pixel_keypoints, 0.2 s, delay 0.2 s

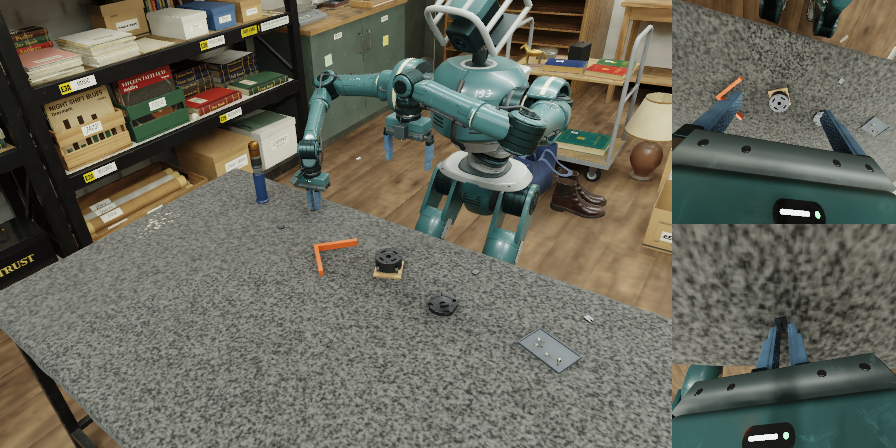R -72 -65 1762, 7 84 55, -91 -16 37, 13. L 193 -171 1372, 7 84 54, 78 30 -56, 110. Base. Camera 1671, -7 -84 -54

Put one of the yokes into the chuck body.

R475415492480462493475461490
